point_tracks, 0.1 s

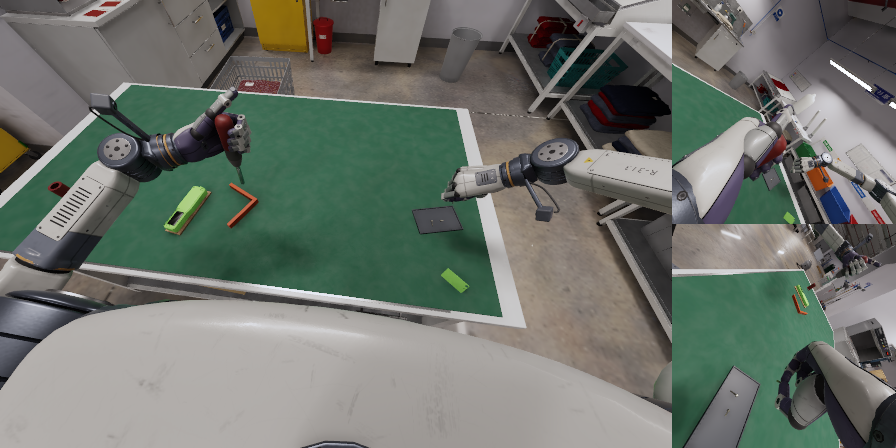R 323 -69 629, -7 21 98, -100 0 -7, 0, tips 18 40 105, 19 53 107, 6 45 63, -10 43 56, -22 42 51. L -164 -165 428, 95 26 -15, -30 83 -48, 0, tips 67 -95 78, 22 -42 85, 5 -37 79, -11 -35 75, -29 -49 79. Base. Head 9 60. Camera 659, 0 -50 -87
0: (480.1, 181.9, 0.512)
1: (453.5, 198.4, 0.630)
2: (446.6, 198.4, 0.628)
3: (0.018, 0.040, 0.105)
4: (0.019, 0.053, 0.107)
5: (0.006, 0.045, 0.063)
6: (-0.010, 0.043, 0.056)
7: (-0.022, 0.042, 0.051)
10: (195.2, 124.6, 0.447)
11: (246.5, 140.2, 0.424)
12: (251.6, 133.5, 0.433)
13: (0.067, -0.095, 0.078)
14: (0.022, -0.042, 0.085)
15: (0.005, -0.037, 0.079)
16: (-0.011, -0.035, 0.075)
17: (-0.029, -0.049, 0.079)
base: (0.000, 0.000, 0.000)
head: (0.151, 1.047)

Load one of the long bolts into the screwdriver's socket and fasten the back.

0: (480.0, 184.0, 0.500)
1: (450.7, 197.1, 0.619)
2: (444.0, 197.8, 0.617)
3: (0.018, 0.046, 0.102)
4: (0.020, 0.046, 0.104)
7: (-0.021, 0.042, 0.052)
10: (194.8, 124.0, 0.445)
11: (246.4, 140.0, 0.423)
12: (251.5, 133.3, 0.433)
13: (0.064, -0.096, 0.080)
14: (0.021, -0.042, 0.079)
15: (0.005, -0.038, 0.073)
16: (-0.011, -0.035, 0.071)
head: (0.148, 1.046)
